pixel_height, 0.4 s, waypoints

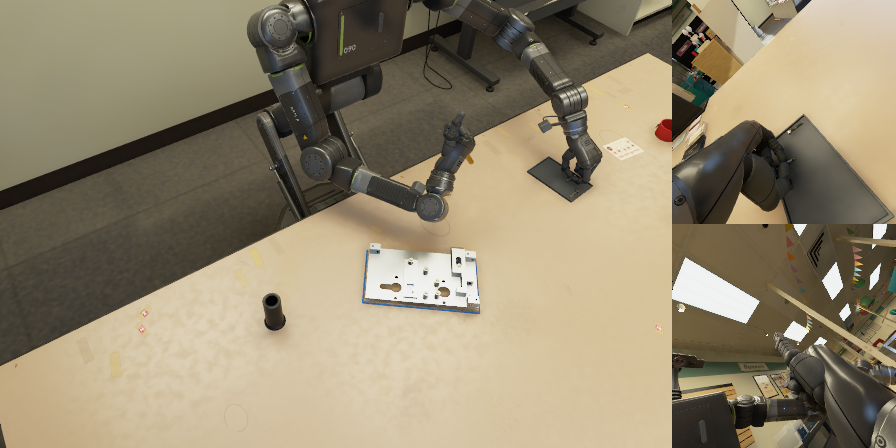R 259 799 1001, -22 -39 89, 80 -60 -6, 0, tips 67 94 79, 21 35 72, 5 30 67, -11 26 62, -27 39 74. L 650 1056 1040, 0 100 0, -55 0 84, 0, tips 18 -39 106, 19 -53 108, 7 -43 69, -10 -41 61, -21 -40 55. Base. Camera 1057, 0 77 64, 100 0 0

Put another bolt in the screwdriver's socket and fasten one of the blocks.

R445113258500500500500t498501501i500500496m500503494r500502495l500500497 L573174019500500500500t500498499i500502499m500500500r501501500l500500500 B500500500
